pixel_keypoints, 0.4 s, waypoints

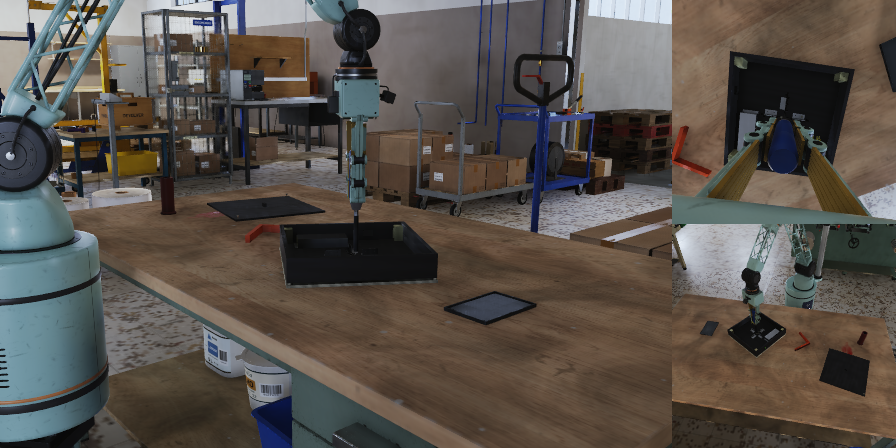R 45 -75 1473, 1 97 23, 13 23 -97, 31. Base. Camera 419, 0 -98 -22

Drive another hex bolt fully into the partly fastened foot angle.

R519373500517452497520457504
